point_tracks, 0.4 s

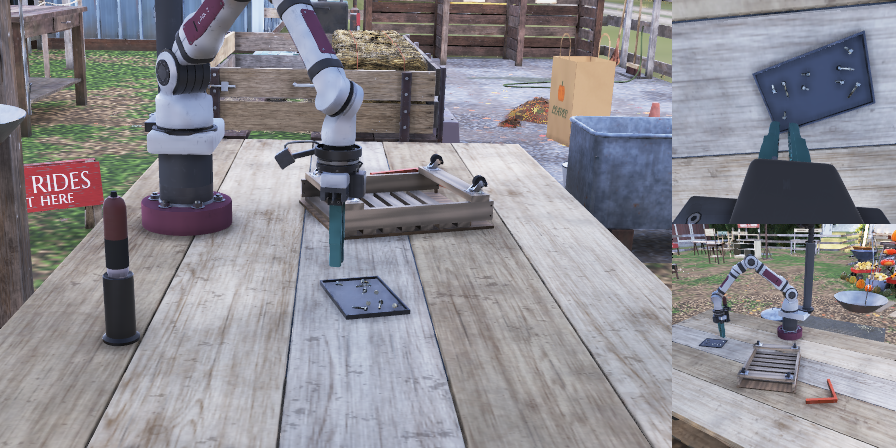R 1 50 1341, -2 96 29, -17 28 -95, 10. Camera 475, 2 -96 -28
0: (336.9, 179.4, 1.306)
1: (337.2, 252.5, 1.355)
2: (333.9, 258.7, 1.326)

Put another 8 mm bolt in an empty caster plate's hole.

0: (336.4, 184.8, 1.309)
1: (336.5, 257.8, 1.357)
2: (333.2, 264.0, 1.328)
